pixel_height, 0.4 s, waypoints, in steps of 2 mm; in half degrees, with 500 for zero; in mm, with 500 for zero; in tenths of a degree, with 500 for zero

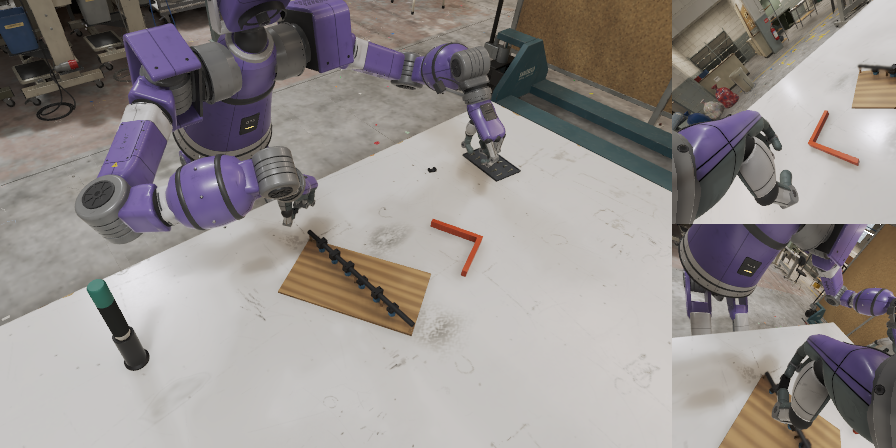R -82 663 715, -2 100 1, 31 0 95, 9, tips 17 30 106, 18 64 107, 7 45 63, -10 43 56. L 342 665 918, 0 100 0, -46 0 89, 20, tips 16 -23 106, 17 -71 107, 6 -44 74, -10 -41 66. Base. Camera 1596, 0 69 72, 100 -1 0

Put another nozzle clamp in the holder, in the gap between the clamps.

R348263417500551499491t500506498i501494498m500500500r500500500 L476159466500500500500i500501500m500500500r500500500
